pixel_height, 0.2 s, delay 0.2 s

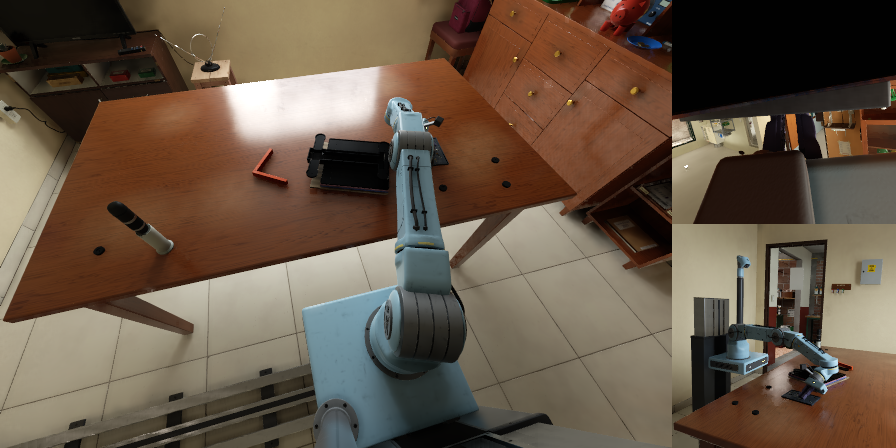R 367 649 761, 77 59 -24, 29 0 96, 11. Base. Camera 666, 0 84 54, 100 0 0

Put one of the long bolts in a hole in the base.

R431147016500500500489
